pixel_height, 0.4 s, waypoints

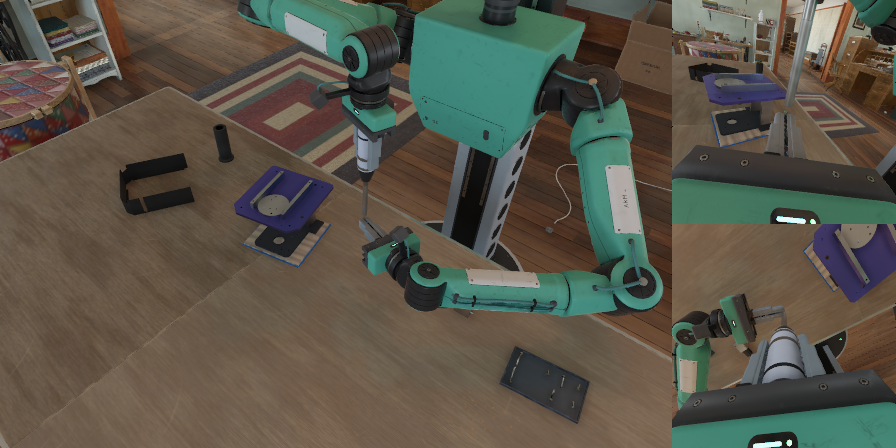R 48 543 729, 0 100 0, -48 0 88, 36. L 52 716 720, -48 8 87, 88 1 48, 2. Base. Camera 883, -1 70 71, 100 2 0

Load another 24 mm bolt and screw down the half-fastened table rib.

R366158335500500500490 L365224167500500500498 B500500500
